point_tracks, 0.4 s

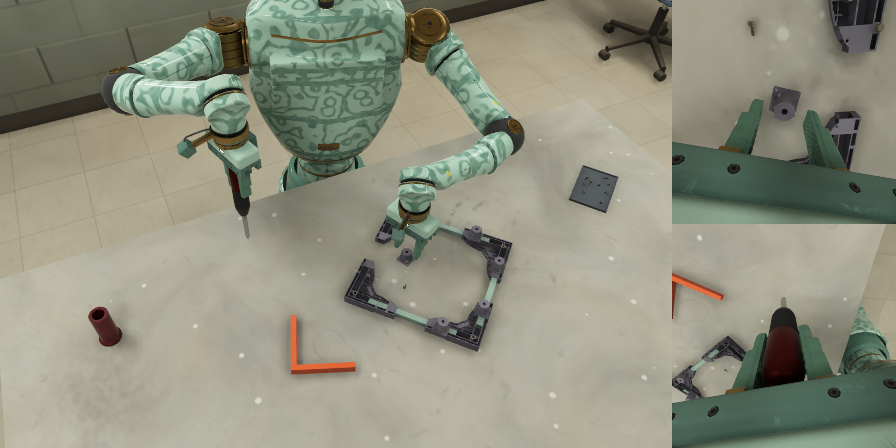R -192 -76 1137, 0 66 75, -66 -57 50, 32. L 168 56 1341, 0 66 75, -75 -50 43, 44. Base. Camera 1086, 0 -66 -75
0: (230.3, 138.2, 1.047)
1: (246.2, 191.6, 1.124)
2: (231.3, 177.7, 1.150)
10: (412.1, 212.5, 1.251)
11: (395.8, 240.0, 1.355)
12: (417.9, 254.2, 1.327)
base: (0.000, 0.000, 0.000)

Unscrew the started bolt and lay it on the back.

0: (230.3, 137.7, 1.046)
1: (241.5, 186.8, 1.132)
2: (235.8, 181.5, 1.142)
10: (400.2, 204.5, 1.219)
11: (386.9, 233.4, 1.323)
12: (404.3, 247.5, 1.295)
